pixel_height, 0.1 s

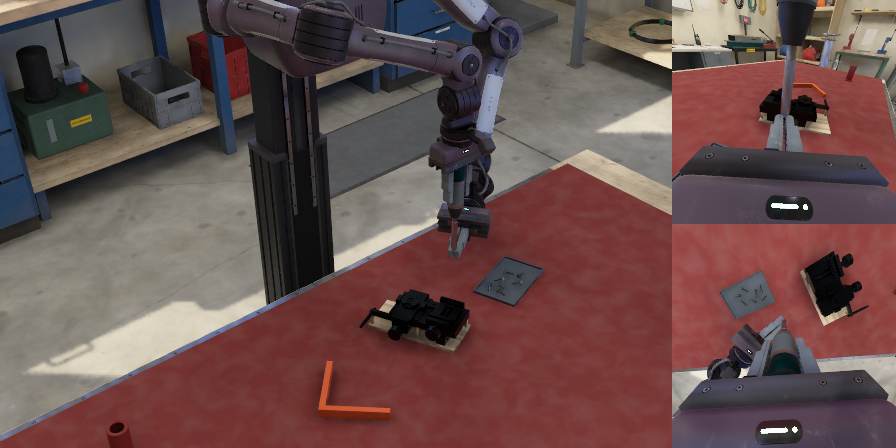R 190 1018 1608, -1 100 -1, -80 -1 -60, 34. L 191 1168 1617, -32 16 -94, -95 0 32, 3. Base. Camera 1263, -3 56 83, 100 5 0

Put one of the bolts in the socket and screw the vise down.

R455192245501511499466 L454249097499500500497 B500500500
